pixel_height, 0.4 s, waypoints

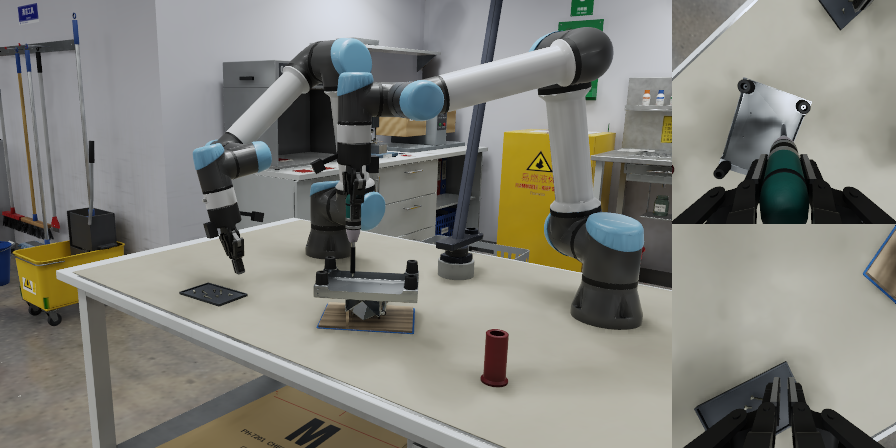R -243 419 1421, 23 97 -2, 46 -13 -88, 8. L 40 258 1314, 0 100 1, -19 -1 98, 35. Camera 503, 0 22 98, 100 0 0

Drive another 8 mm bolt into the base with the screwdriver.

R232280040499472526501 L352207246500500500490
